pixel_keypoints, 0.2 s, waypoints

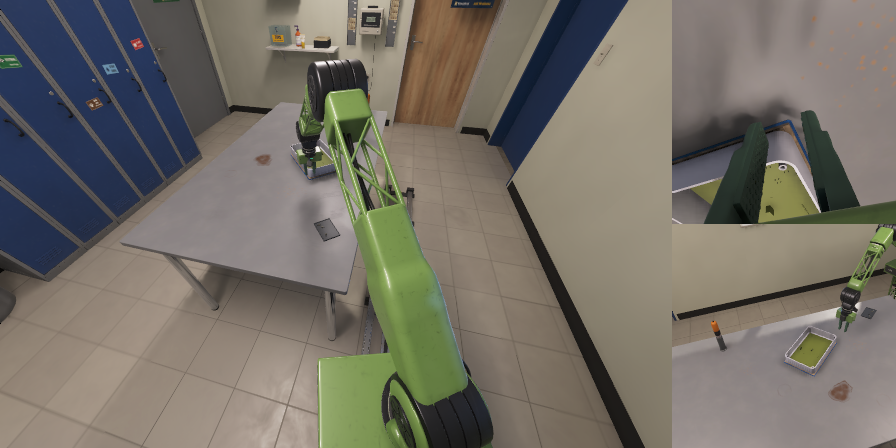R -133 -261 1185, -5 58 81, -94 25 -23, 30. Base. Head -4 46. Camera 745, 0 -70 -72

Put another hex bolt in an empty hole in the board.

R474404471480432472470435471 B500500500
